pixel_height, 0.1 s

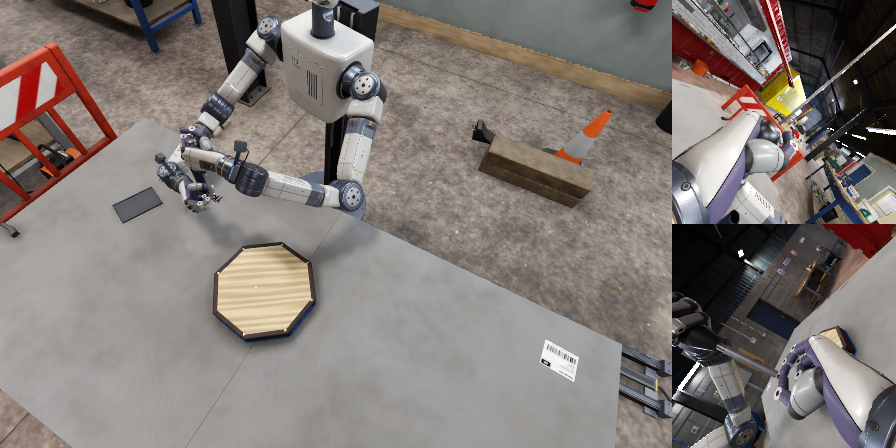R -331 851 637, 98 -19 -8, -8 0 -100, 0, tips 18 39 106, 20 51 108, 7 45 63, -10 43 56, -22 42 51. L -363 652 701, -45 -6 89, 88 15 45, 0, tips 36 -63 103, 20 -36 70, 5 -34 70, -9 -30 65, -21 -29 64. Base. Camera 1048, 4 84 54, 100 -5 0

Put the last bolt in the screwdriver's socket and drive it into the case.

R214195197t500505498i500495497m500500500r500500500l500499500 L188130396499500500500t499498499i500492487m500488489r499490488l499489483 B500500500
